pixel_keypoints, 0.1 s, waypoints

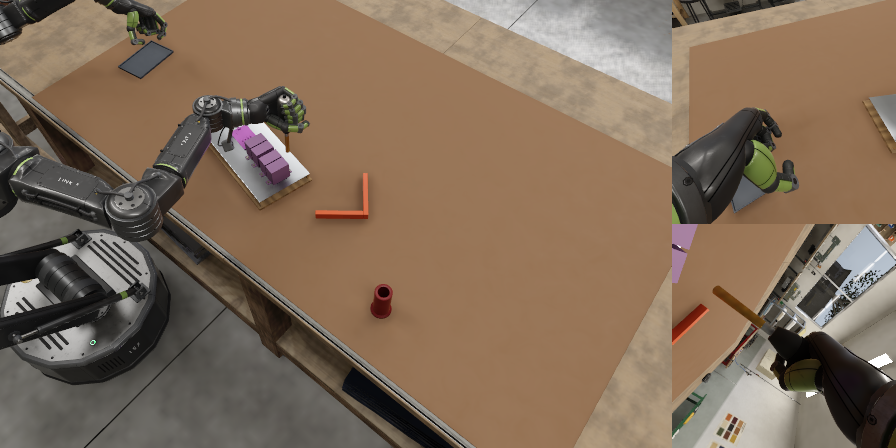R -61 -227 1188, 89 41 -21, 46 -70 55, 0, tips 35 63 103, 20 36 70, 6 35 69, -9 31 64, -22 31 60. L -525 -515 1500, 21 87 44, -66 46 -59, 24, tips 17 -20 107, 16 -74 107, 7 -44 74, -10 -40 66, -21 -39 60. Base. Camera 1863, 0 -54 -84

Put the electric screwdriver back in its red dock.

R426305477470338476474329477t499502499i501508486m500508487r498510490l502509490 L301164501309234499324226502t500500500i500500500m500500500r500500500l500500500 B500501500
